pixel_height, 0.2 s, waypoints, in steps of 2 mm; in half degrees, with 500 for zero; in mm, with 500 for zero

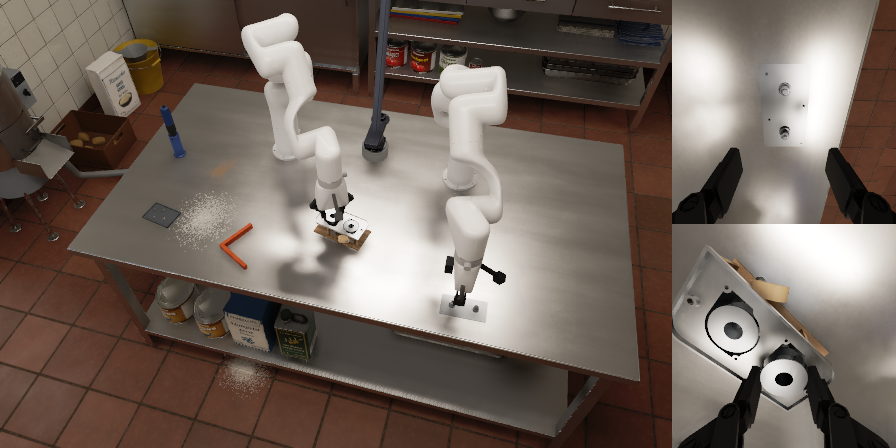R -68 1312 1184, 0 100 3, -97 0 -25, 48. L 301 1300 866, 0 100 -1, -26 0 -97, 84. Camera 2156, -3 76 65, 100 4 0

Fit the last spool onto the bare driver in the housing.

R332212420504500501482
